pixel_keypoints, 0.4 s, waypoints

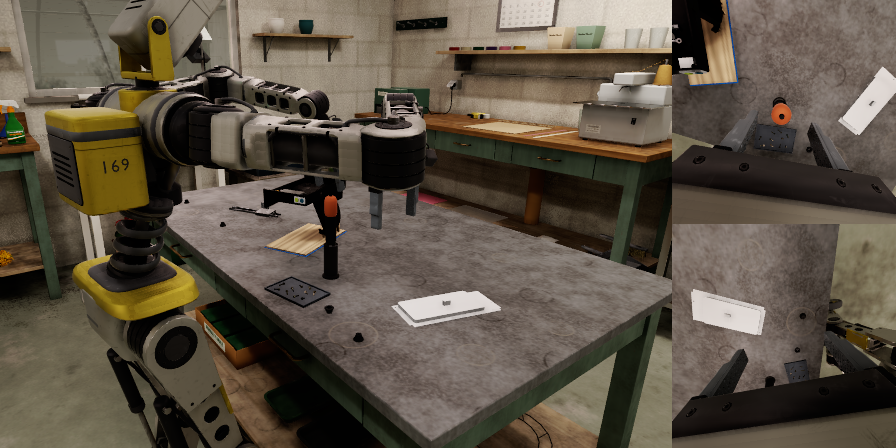R 117 -16 990, -1 95 32, -68 24 -70, 107. L -16 -105 1275, 18 86 48, 69 23 -68, 70. Base. Camera 1336, 0 -95 -32

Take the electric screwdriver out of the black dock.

R560399500574476498538496502 L486420528505486529484476524 B500500500
